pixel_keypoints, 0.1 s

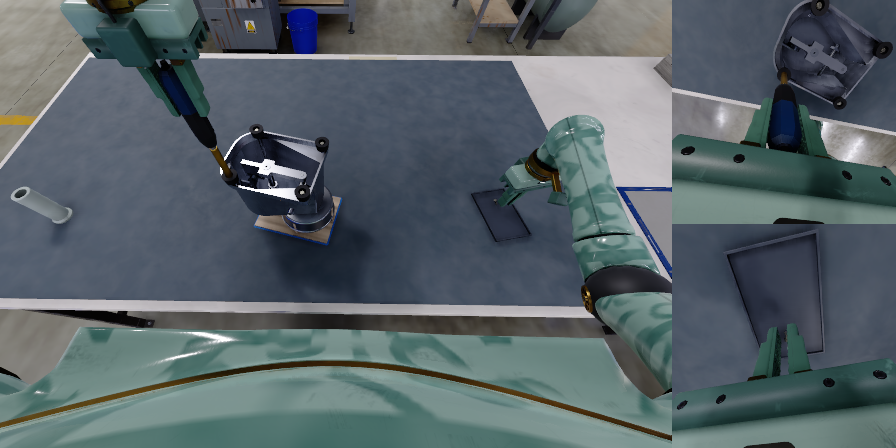R 437 -60 655, 0 47 88, -98 19 -10, 10. L -204 -164 353, 0 47 88, 100 1 -1, 28. Base. Head 1 62. Camera 1354, 0 -47 -89

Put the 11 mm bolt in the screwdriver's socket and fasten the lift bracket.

R701418501675461501661465500 L293168521367327514340326514 B500500500
